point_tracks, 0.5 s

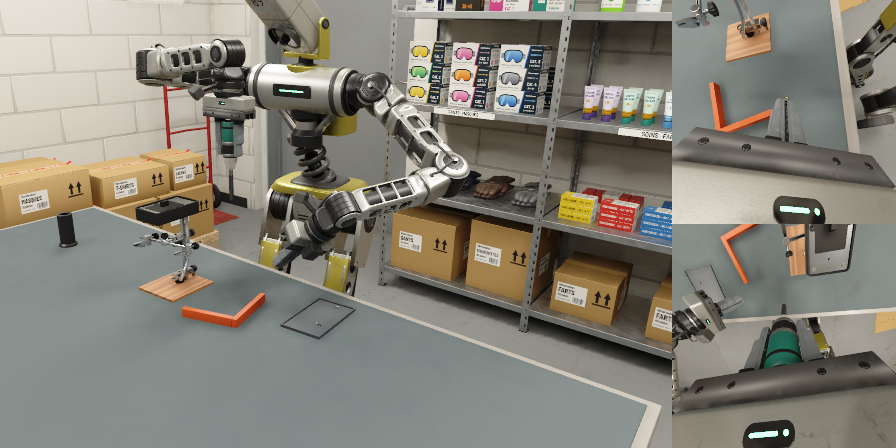R -238 -166 1294, -3 95 33, -88 -18 44, 34. L -126 84 1297, -67 55 50, 68 17 71, 2. Base. Camera 595, 2 -94 -33
0: (227.6, 94.7, 1.255)
1: (238.9, 150.6, 1.282)
2: (219.6, 147.6, 1.306)
10: (313.8, 231.4, 1.236)
11: (282.8, 260.8, 1.304)
12: (275.5, 259.6, 1.289)
base: (0.000, 0.000, 0.000)

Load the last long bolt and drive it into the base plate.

0: (254.7, 108.8, 1.258)
1: (259.2, 163.2, 1.293)
2: (252.0, 162.0, 1.301)
10: (309.5, 228.8, 1.283)
11: (267.2, 234.0, 1.346)
12: (262.5, 236.0, 1.329)
